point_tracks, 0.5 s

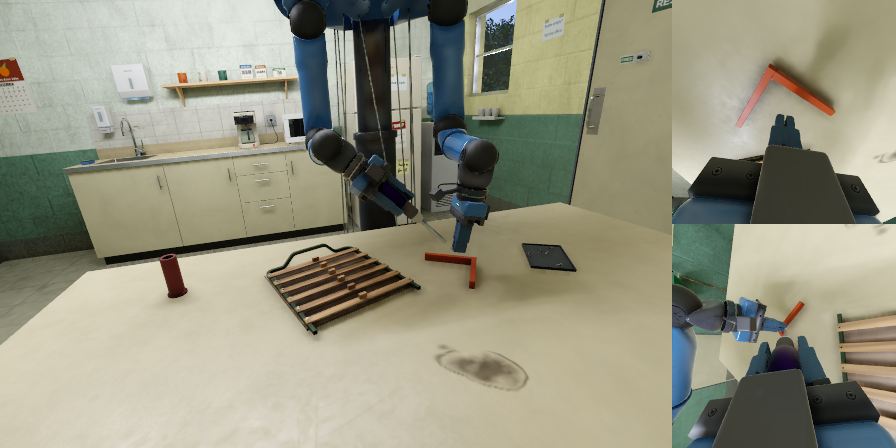R 157 -49 751, 80 60 2, -58 78 -25, 39. L 308 57 794, -8 94 33, -1 33 -94, 2. Base. Camera 412, -8 -94 -33
0: (360.8, 171.4, 0.748)
1: (408.0, 192.7, 0.758)
2: (394.8, 211.7, 0.744)
10: (468.5, 199.2, 0.755)
11: (459.8, 247.4, 0.784)
12: (456.7, 244.0, 0.805)
base: (0.000, 0.000, 0.000)

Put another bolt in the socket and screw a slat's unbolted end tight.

0: (360.5, 171.1, 0.749)
1: (406.7, 193.8, 0.757)
2: (395.7, 209.8, 0.745)
10: (466.5, 196.7, 0.753)
11: (457.8, 245.0, 0.783)
12: (455.0, 241.9, 0.801)
